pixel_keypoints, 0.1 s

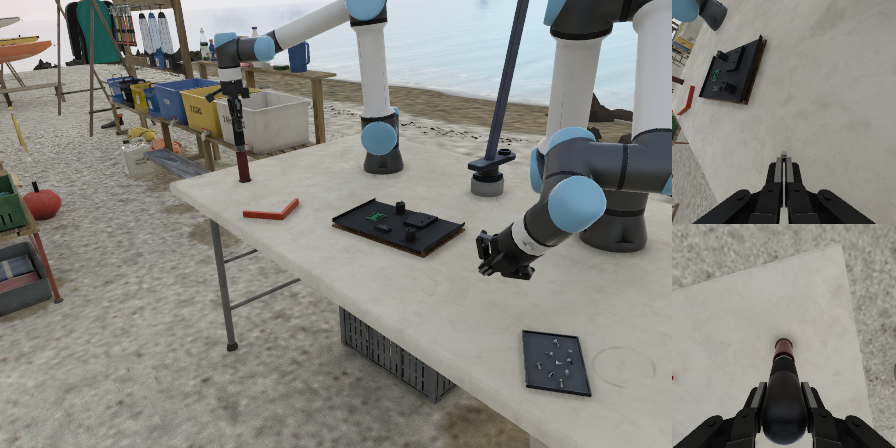R -348 -355 1736, 6 91 41, -39 -36 85, 36. L 307 86 990, -21 43 88, 77 62 -11, 2. Camera 590, -6 -91 -41

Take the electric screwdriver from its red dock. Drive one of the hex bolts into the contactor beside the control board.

R396296500403349504399347496 L675530528644552533638546529
